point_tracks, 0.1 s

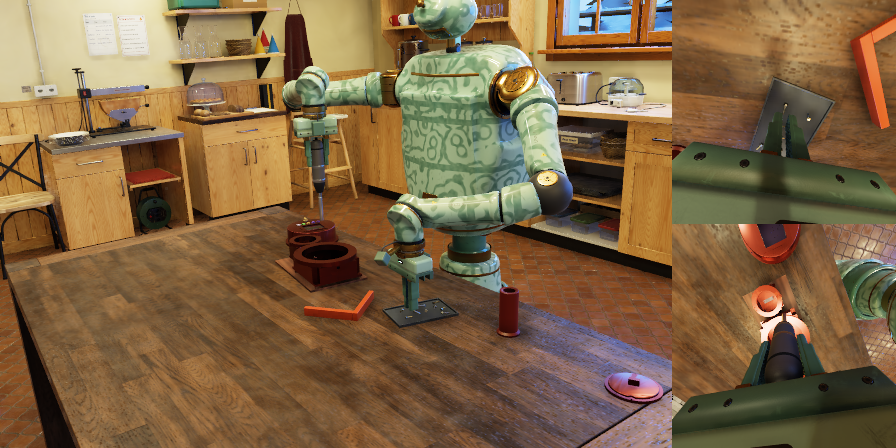R -51 -172 1679, 6 95 29, 97 -13 23, 36. L 170 179 1377, 6 95 30, -45 -24 86, 7. Base. Camera 615, -6 -96 -29
0: (313.7, 116.6, 1.643)
1: (306.8, 161.5, 1.672)
2: (326.4, 159.3, 1.685)
10: (408.6, 252.6, 1.341)
11: (406.8, 300.3, 1.388)
12: (413.5, 304.5, 1.365)
base: (0.000, 0.000, 0.000)

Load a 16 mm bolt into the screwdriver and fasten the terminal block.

0: (313.7, 116.2, 1.643)
1: (308.6, 160.9, 1.673)
2: (324.7, 159.1, 1.684)
10: (408.7, 253.6, 1.342)
11: (406.7, 301.2, 1.390)
12: (413.7, 305.6, 1.365)
